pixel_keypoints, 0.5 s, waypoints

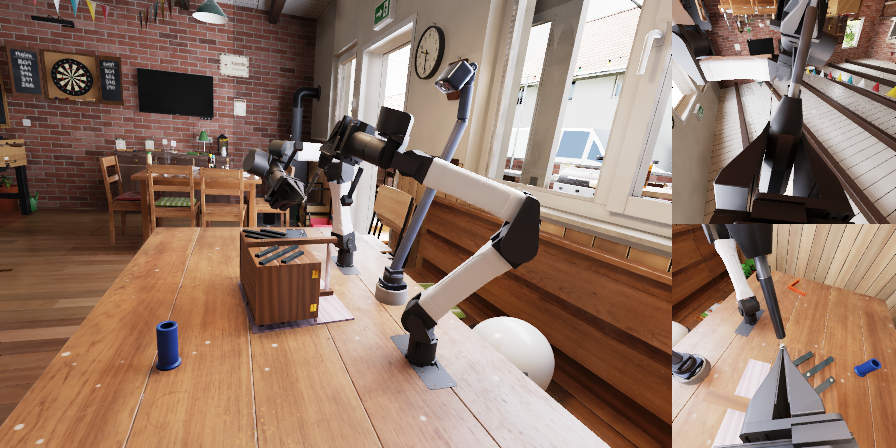R -88 -69 926, 42 67 -61, -72 -17 -68, 1. L -20 -181 879, -58 -41 70, -71 -16 -68, 34. Camera 483, 7 -97 -24

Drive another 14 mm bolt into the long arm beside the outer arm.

R451419500468459497465457502 L520413501484388506497396497
